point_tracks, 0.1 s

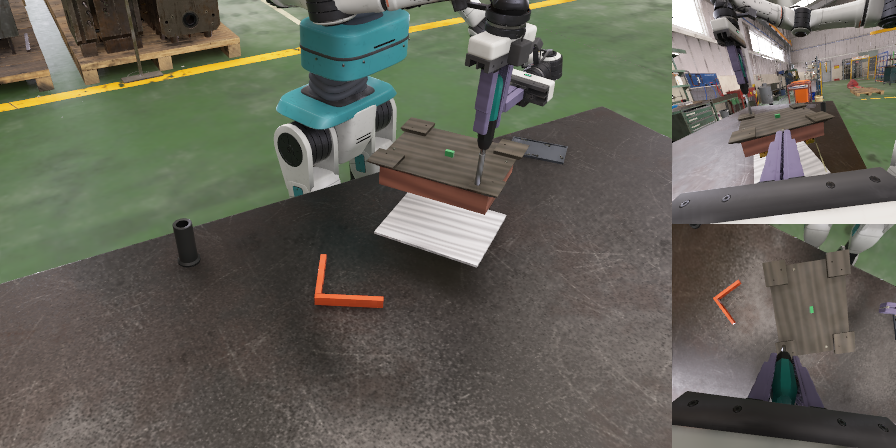R 269 -180 1053, -1 79 61, 73 -41 55, 27. L 353 -254 1341, -69 53 -50, -72 -41 56, 2. Base. Camera 802, 0 -81 -59
0: (498.3, 57.2, 0.980)
1: (478.2, 126.2, 1.040)
2: (493.6, 117.8, 1.066)
10: (518.6, 88.9, 1.400)
11: (486.4, 109.6, 1.347)
12: (494.7, 112.5, 1.335)
base: (0.000, 0.000, 0.000)

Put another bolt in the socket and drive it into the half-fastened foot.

0: (497.5, 55.9, 0.979)
1: (481.0, 121.5, 1.050)
2: (491.0, 119.9, 1.055)
10: (518.5, 88.9, 1.400)
11: (486.6, 109.6, 1.346)
12: (494.3, 112.3, 1.335)
